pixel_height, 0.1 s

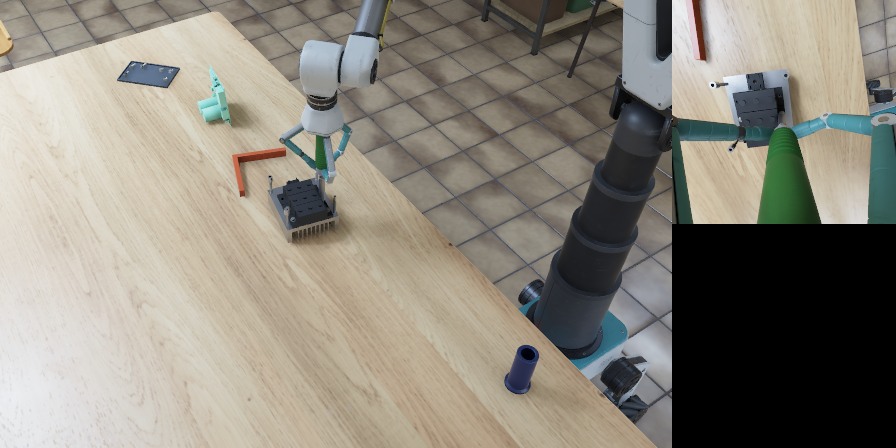R -14 1023 1127, 1 100 2, 97 0 -26, 20, tips 0 -18 164, 16 6 164, -12 7 165. Base. Camera 1141, 1 72 69, 100 -1 0

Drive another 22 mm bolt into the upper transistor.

R324178113500502500485t500518488i479489485m515489490 B500500500
